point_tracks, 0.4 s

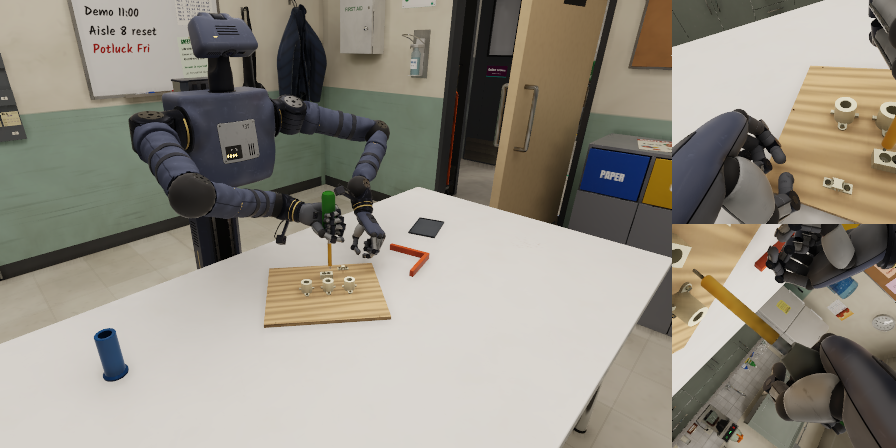R 12 30 1052, 50 41 -77, 86 -7 51, 0, tips 36 63 103, 19 34 72, 5 33 72, -9 28 69, -21 28 68. L 74 99 1211, -30 95 10, -69 -29 67, 3, tips 18 -34 107, 18 -60 108, 6 -44 74, -10 -40 66, -22 -39 59. Camera 624, 0 -91 -41
0: (318.1, 216.4, 1.144)
1: (336.3, 235.1, 1.047)
2: (342.9, 234.4, 1.057)
3: (0.036, 0.063, 0.103)
4: (0.019, 0.034, 0.072)
5: (0.005, 0.033, 0.072)
6: (-0.009, 0.028, 0.069)
7: (-0.021, 0.028, 0.068)
10: (372.4, 218.0, 1.199)
11: (357.0, 255.0, 1.219)
12: (362.7, 257.7, 1.204)
13: (0.018, -0.034, 0.107)
14: (0.018, -0.060, 0.108)
15: (0.006, -0.044, 0.074)
16: (-0.010, -0.040, 0.066)
17: (-0.022, -0.039, 0.059)

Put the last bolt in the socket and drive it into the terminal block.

0: (317.3, 221.7, 1.152)
1: (335.2, 240.9, 1.055)
2: (341.7, 240.2, 1.065)
3: (0.034, 0.065, 0.101)
4: (0.021, 0.044, 0.057)
5: (0.005, 0.042, 0.056)
6: (-0.010, 0.040, 0.050)
7: (-0.022, 0.039, 0.047)
10: (372.6, 218.1, 1.200)
11: (357.2, 255.1, 1.220)
12: (362.8, 257.7, 1.204)
15: (0.006, -0.044, 0.075)
16: (-0.010, -0.039, 0.065)
17: (-0.022, -0.040, 0.060)
